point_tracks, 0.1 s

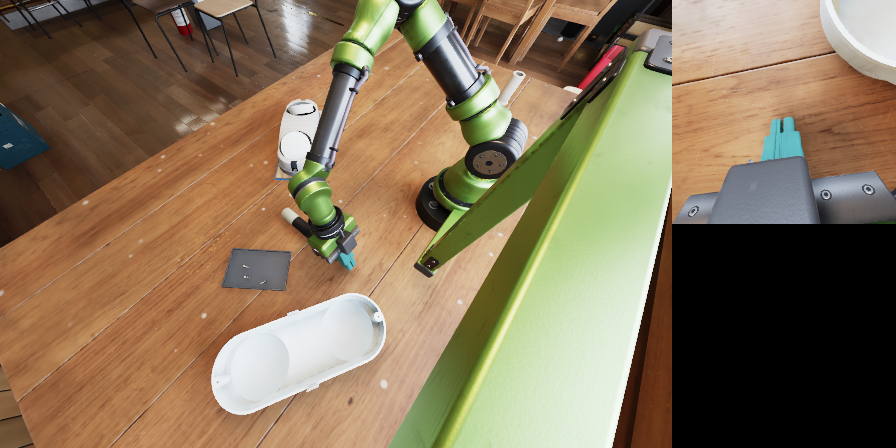R 27 89 521, 32 67 67, -65 67 -36, 2. Camera 527, 0 -47 -88
0: (329.1, 227.6, 0.440)
1: (349.6, 257.9, 0.524)
2: (343.8, 264.7, 0.517)

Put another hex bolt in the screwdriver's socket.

0: (326.5, 228.4, 0.441)
1: (347.4, 259.1, 0.524)
2: (342.0, 265.4, 0.517)
